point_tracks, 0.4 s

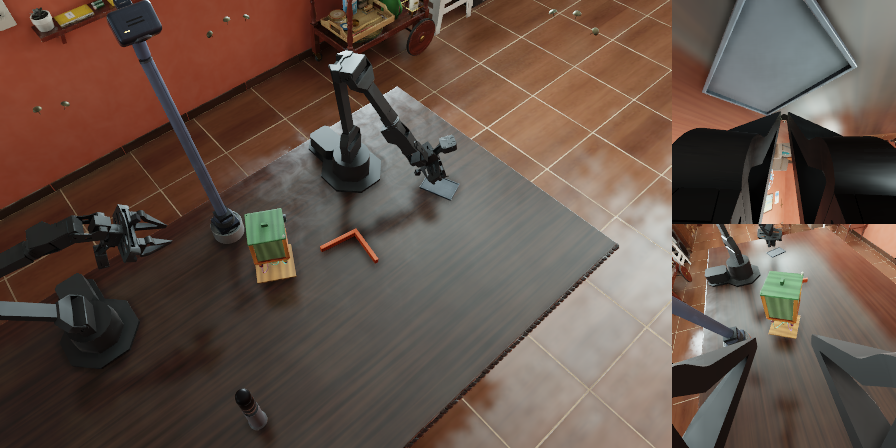R -421 27 1210, 73 8 68, 42 73 -53, 50. L 362 -166 1659, 66 34 67, -15 -82 56, 6. Camera 1317, -3 -57 -82
0: (112.1, 230.6, 1.128)
1: (159.5, 223.5, 1.228)
2: (166.3, 244.7, 1.191)
10: (423.7, 158.3, 1.578)
11: (441.9, 170.7, 1.666)
12: (444.0, 176.6, 1.651)

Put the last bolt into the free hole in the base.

0: (112.2, 230.5, 1.128)
1: (159.5, 223.4, 1.229)
2: (166.4, 244.8, 1.191)
10: (423.8, 157.5, 1.574)
11: (442.1, 170.5, 1.661)
12: (443.9, 175.4, 1.649)
